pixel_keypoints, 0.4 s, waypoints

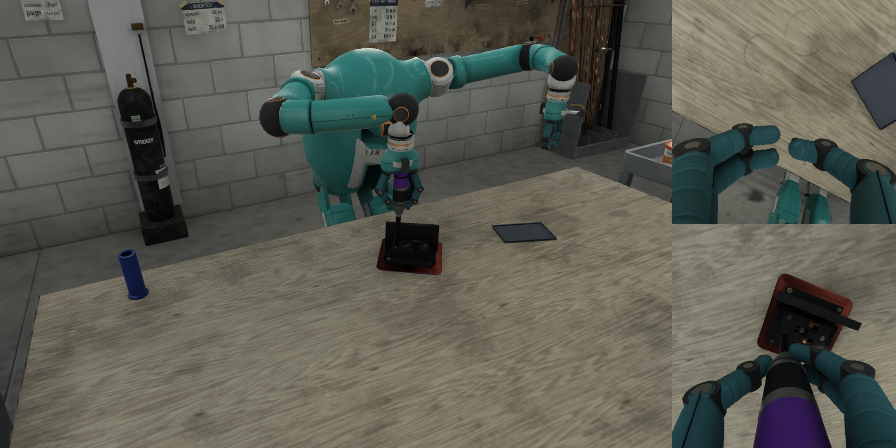R 152 -52 1137, 3 85 52, 98 -14 17, 19, tips 0 -19 145, 12 13 145, -12 21 145. L 646 -231 1408, 3 88 47, -59 40 -70, 7, tips 0 13 130, 12 -11 131, -12 -12 131. Base. Camera 664, -3 -88 -47

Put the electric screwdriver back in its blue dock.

R562404503556472504565470502t500527487i500487494m500471486 L717327500708389497711383502t500500500i500500500m500500500 B500500500
